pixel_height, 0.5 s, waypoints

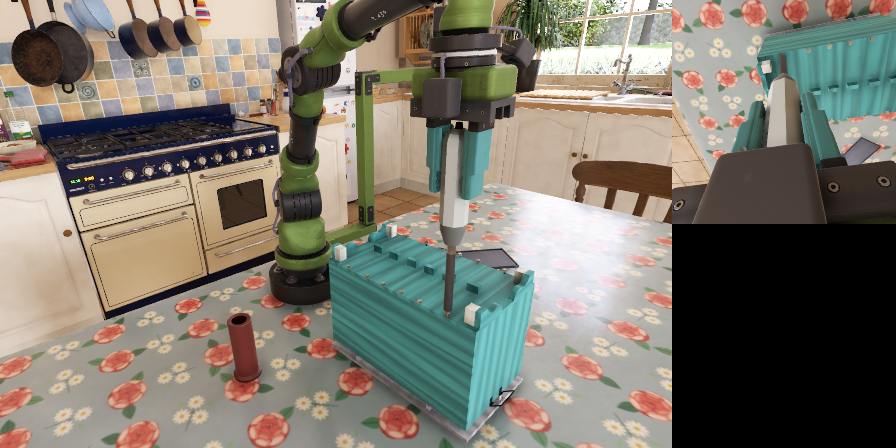R 129 139 436, 1 100 0, -67 1 74, 32. Camera 500, -2 39 92, 100 5 0

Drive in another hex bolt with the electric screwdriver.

R453188354500500500469
